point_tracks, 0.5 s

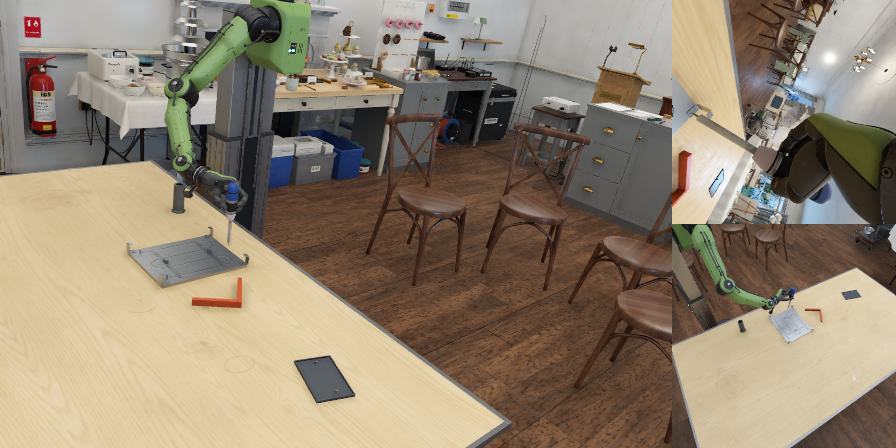R -309 -53 1754, 31 61 -73, 93 -6 35, 24, tips 16 29 124, 24 68 126, 6 68 125, -11 43 56. Base. Camera 1657, 15 -90 -40
0: (223.0, 182.2, 1.841)
1: (222.6, 205.5, 1.746)
2: (237.6, 204.8, 1.762)
3: (0.016, 0.029, 0.124)
4: (0.024, 0.068, 0.126)
5: (0.006, 0.068, 0.125)
6: (-0.011, 0.043, 0.056)
base: (0.000, 0.000, 0.000)

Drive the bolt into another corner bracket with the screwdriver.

0: (230.2, 186.4, 1.827)
1: (227.5, 210.9, 1.735)
2: (237.7, 211.2, 1.742)
3: (0.017, 0.054, 0.114)
4: (0.022, 0.054, 0.122)
5: (0.006, 0.055, 0.120)
